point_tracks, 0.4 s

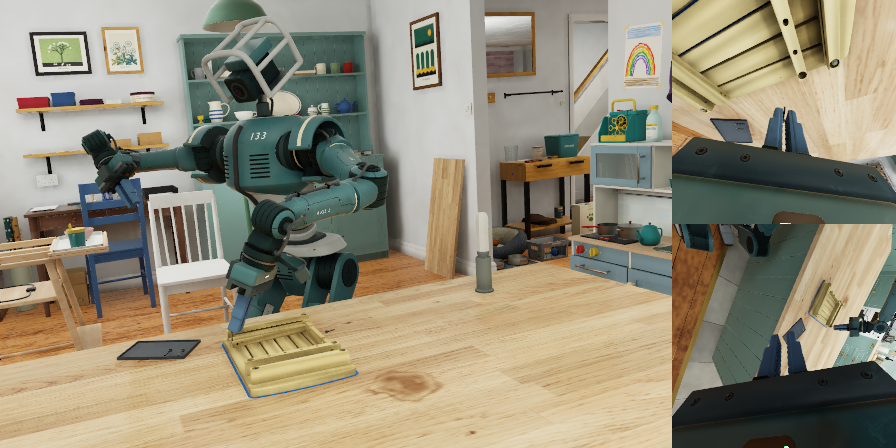R -536 -58 1576, 57 78 -26, 69 -62 -37, 10. L -183 186 1103, -34 93 14, -25 5 -97, 6. Base. Camera 447, -8 -98 -16
0: (110.6, 166.5, 1.608)
1: (128.7, 204.5, 1.581)
2: (135.0, 197.2, 1.570)
10: (256.4, 263.7, 1.086)
11: (232.6, 325.1, 1.090)
12: (238.4, 322.1, 1.115)
base: (0.000, 0.000, 0.000)

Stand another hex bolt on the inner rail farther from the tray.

0: (110.5, 166.5, 1.608)
1: (128.6, 204.5, 1.581)
2: (135.0, 197.3, 1.570)
10: (273.2, 277.8, 1.051)
11: (251.1, 339.8, 1.067)
12: (254.2, 335.8, 1.086)
